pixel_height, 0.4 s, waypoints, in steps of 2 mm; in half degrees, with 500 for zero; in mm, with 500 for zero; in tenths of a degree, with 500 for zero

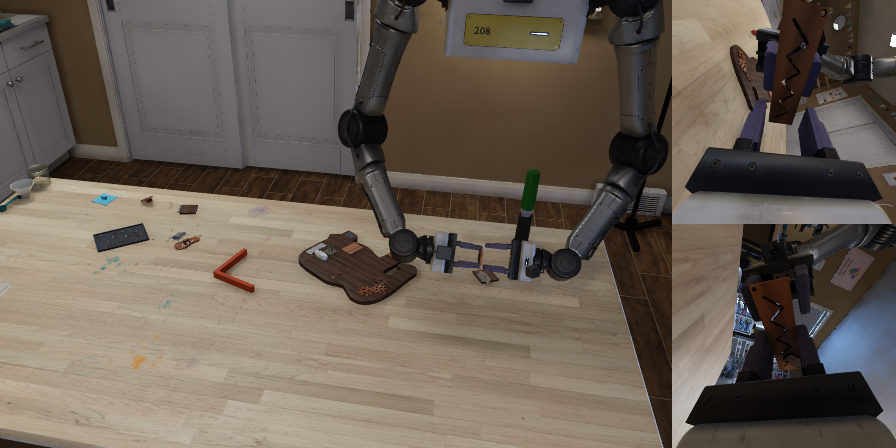R 331 856 1205, 97 2 -23, 13 -85 50, 31. L 372 878 1235, -97 1 22, 11 -85 51, 42. Base. Camera 1780, 0 53 85, 100 0 0

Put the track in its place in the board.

R422252450497496554469 L536250467490500456500 B500500500
